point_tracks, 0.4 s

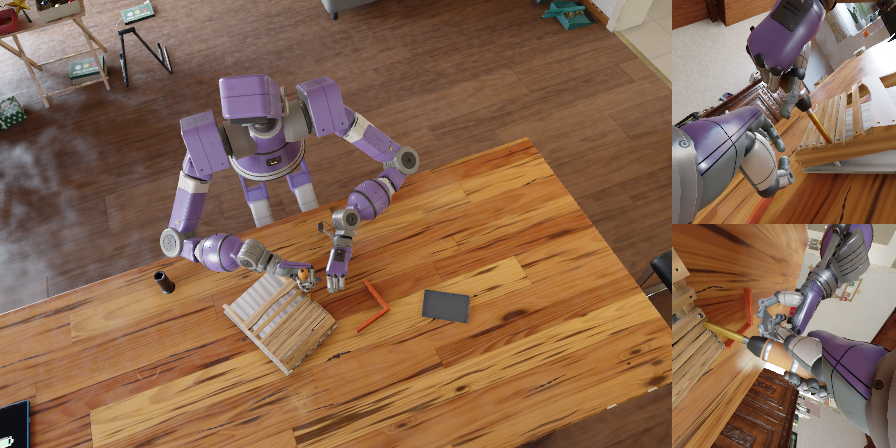R -65 214 1578, 48 86 -14, 86 -44 26, 0, tips 66 96 78, 21 32 75, 5 28 62, -11 28 52. L -7 204 1688, -1 85 52, 19 -51 84, 2, tips 18 -34 106, 18 -60 108, 7 -43 74, -10 -40 66. Base. Camera 2397, -7 -53 -84
0: (293.6, 260.1, 1.595)
1: (309.8, 297.4, 1.576)
2: (315.7, 294.2, 1.581)
3: (0.066, 0.096, 0.078)
4: (0.021, 0.032, 0.075)
5: (0.005, 0.028, 0.062)
6: (-0.011, 0.028, 0.052)
10: (333.3, 256.5, 1.625)
11: (333.5, 285.7, 1.697)
12: (332.2, 290.0, 1.678)
13: (0.018, -0.034, 0.106)
14: (0.018, -0.060, 0.108)
15: (0.007, -0.043, 0.074)
16: (-0.010, -0.040, 0.066)
base: (0.000, 0.000, 0.000)

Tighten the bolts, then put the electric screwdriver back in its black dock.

0: (293.6, 260.8, 1.599)
1: (309.7, 298.0, 1.579)
2: (315.7, 294.8, 1.584)
3: (0.064, 0.095, 0.080)
4: (0.021, 0.031, 0.069)
5: (0.006, 0.030, 0.059)
6: (-0.011, 0.030, 0.050)
10: (333.4, 256.6, 1.625)
11: (333.6, 285.8, 1.697)
12: (332.2, 290.1, 1.678)
14: (0.018, -0.059, 0.108)
15: (0.006, -0.043, 0.074)
16: (-0.010, -0.040, 0.065)
